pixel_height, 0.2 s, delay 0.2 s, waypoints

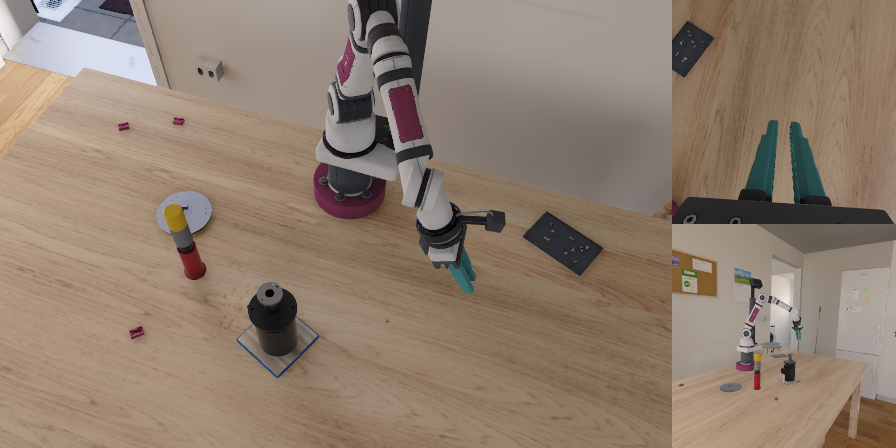R 216 871 499, 41 91 -9, -27 2 -96, 13. Camera 1118, 0 82 58, 100 1 0

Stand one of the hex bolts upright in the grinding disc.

R489271229503484501500
